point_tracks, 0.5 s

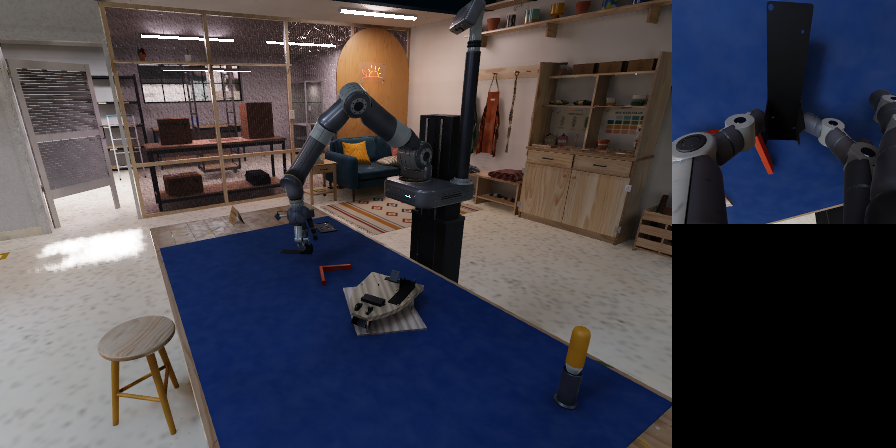R -135 89 1563, 14 94 30, 14 -32 94, 34, tips 0 -30 175, 30 95 176, 0 27 178, -30 95 176. Base. Camera 690, -2 -94 -33
0: (298.5, 217.1, 1.527)
1: (301.8, 246.3, 1.538)
2: (304.6, 241.5, 1.589)
3: (0.000, -0.030, 0.175)
4: (0.030, 0.095, 0.176)
5: (0.000, 0.027, 0.178)
6: (-0.030, 0.095, 0.176)
base: (0.000, 0.000, 0.000)

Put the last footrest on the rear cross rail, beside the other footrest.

0: (312.8, 222.1, 1.430)
1: (318.4, 251.9, 1.452)
2: (317.2, 248.2, 1.489)
3: (0.000, -0.022, 0.173)
5: (0.000, 0.013, 0.174)
